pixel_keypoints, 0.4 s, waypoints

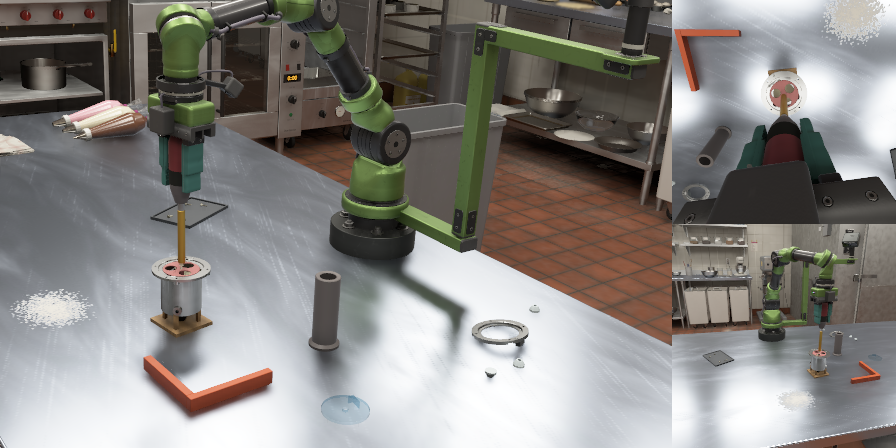R -230 -66 1289, -6 93 36, -77 -28 58, 36. Camera 657, 6 -93 -36

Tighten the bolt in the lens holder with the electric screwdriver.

R346322504356446506336434501
